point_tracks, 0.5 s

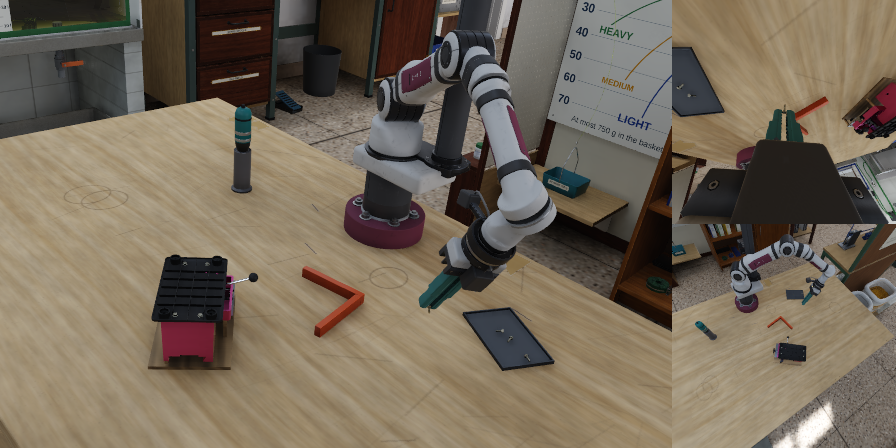R 144 116 1013, -39 57 72, -91 -16 -38, 6. Camera 699, 9 -87 -49
0: (472.6, 257.5, 0.926)
1: (437.1, 300.2, 1.018)
2: (422.3, 298.2, 1.008)

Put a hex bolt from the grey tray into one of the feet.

0: (414.3, 267.1, 0.894)
1: (358.3, 287.5, 0.983)
2: (348.8, 288.4, 0.969)
